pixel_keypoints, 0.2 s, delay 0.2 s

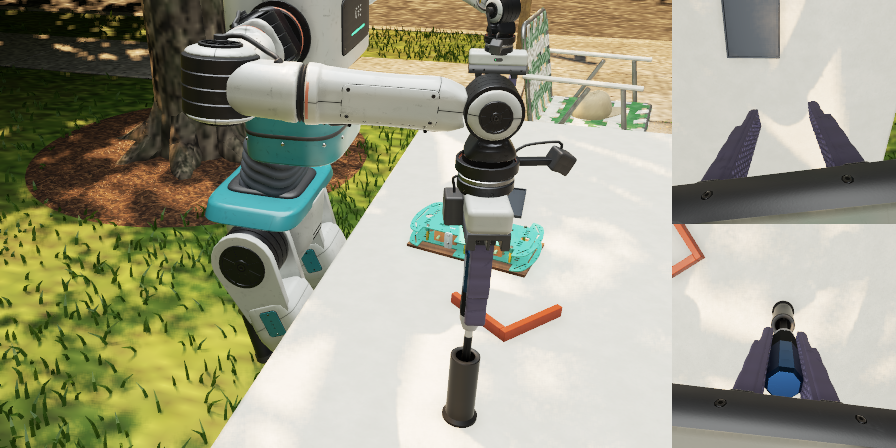R 173 104 808, 2 88 47, -9 47 -88, 28. L 374 -249 1545, 1 88 47, -98 -7 16, 60. Base. Camera 658, -1 -88 -47

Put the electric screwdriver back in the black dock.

R639538524631644517633671528 L658271500
